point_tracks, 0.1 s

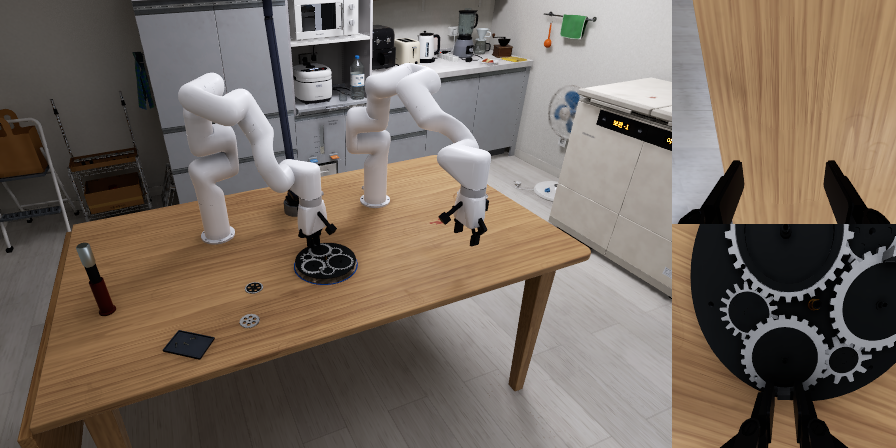R -79 56 1556, 3 86 51, -70 39 -60, 19. L 421 33 1436, 3 86 52, -37 -47 80, 77. Camera 902, -3 -86 -52
0: (310.2, 209.1, 1.495)
1: (316.4, 236.8, 1.568)
2: (308.2, 241.4, 1.544)
10: (470.4, 200.4, 1.374)
11: (456.7, 226.1, 1.475)
12: (475.0, 240.8, 1.397)

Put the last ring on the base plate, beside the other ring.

0: (310.1, 207.0, 1.490)
1: (316.3, 234.9, 1.564)
2: (308.0, 239.5, 1.540)
10: (470.3, 200.4, 1.374)
11: (456.7, 226.1, 1.475)
12: (474.9, 240.8, 1.397)
